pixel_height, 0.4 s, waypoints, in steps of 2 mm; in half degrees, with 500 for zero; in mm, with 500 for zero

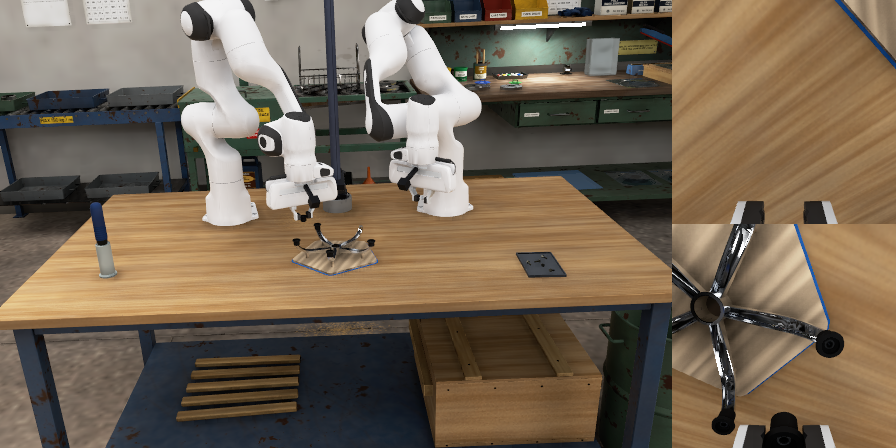R -118 614 1698, -1 100 0, -92 -1 -39, 22. L 219 586 1722, 0 100 0, -78 0 62, 24. Camera 1493, -1 36 93, 100 4 0

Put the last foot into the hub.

R350204444500520499478 L458202451500445499500
